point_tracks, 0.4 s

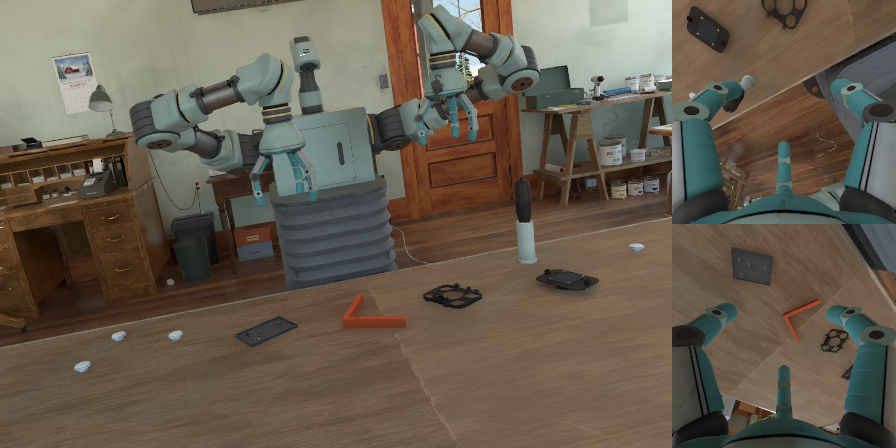R -93 -62 1130, 16 96 24, 94 -22 25, 108, tips 0 -65 147, 52 30 147, -52 30 147. L 263 -204 1248, 15 96 25, -98 18 -9, 107, tips 0 65 147, 52 -30 147, -52 -30 147. Base. Camera 1247, -15 -96 -24
0: (280.0, 135.6, 1.101)
1: (260.5, 199.3, 1.114)
2: (319.5, 186.9, 1.146)
3: (0.000, -0.065, 0.147)
4: (0.052, 0.030, 0.147)
5: (-0.052, 0.030, 0.147)
10: (443.9, 80.8, 1.218)
11: (422.6, 138.7, 1.242)
12: (475.6, 129.5, 1.254)
13: (0.000, 0.065, 0.147)
14: (0.052, -0.030, 0.147)
15: (-0.052, -0.030, 0.147)
base: (0.000, 0.000, 0.000)

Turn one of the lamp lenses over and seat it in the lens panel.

0: (232.7, 167.4, 1.100)
1: (222.8, 230.4, 1.104)
2: (264.7, 218.0, 1.154)
3: (0.000, -0.052, 0.147)
4: (0.036, 0.021, 0.144)
5: (-0.036, 0.021, 0.144)
10: (441.6, 80.5, 1.213)
11: (426.4, 137.6, 1.238)
12: (467.5, 130.6, 1.247)
13: (0.000, 0.053, 0.147)
14: (0.036, -0.021, 0.145)
15: (-0.036, -0.021, 0.145)
